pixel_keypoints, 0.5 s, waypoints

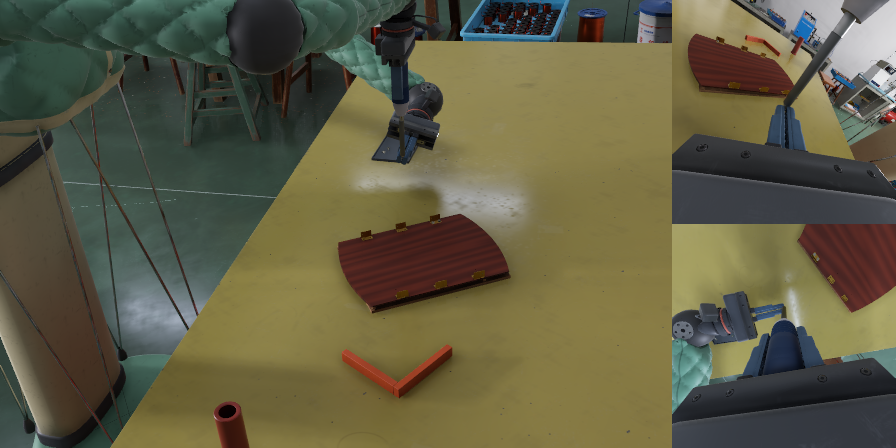R 133 -280 1589, 8 84 54, -28 54 -80, 36. L 147 -147 1689, -31 70 -64, -94 -31 11, 2. Camera 1655, -9 -84 -54

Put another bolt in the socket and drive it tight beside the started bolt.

R560215500561296492564301509 L577349500565399500571399499
